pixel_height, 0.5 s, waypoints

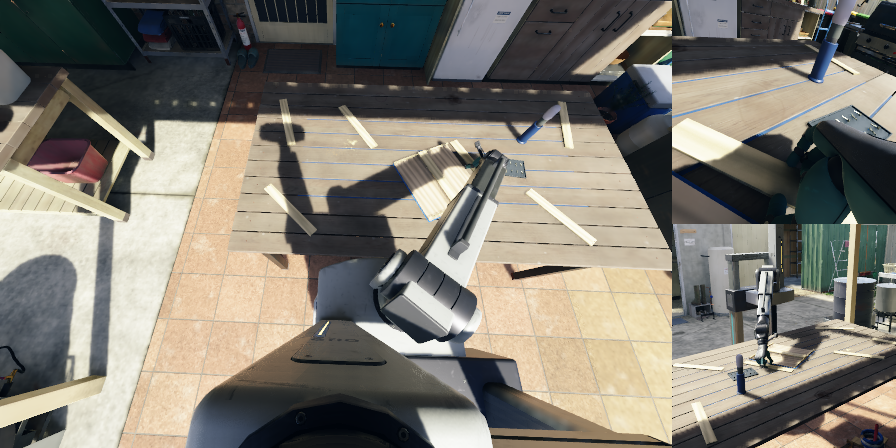R 639 885 645, -24 92 31, 90 9 43, 15, tips 17 23 105, 18 72 104, 7 33 80, -8 30 72, -17 30 63. Base. Camera 884, 0 93 36, 100 0 0

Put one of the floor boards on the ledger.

R473161022500500500485t500508497i501491498m500498492r500499493l500501494 B500501500
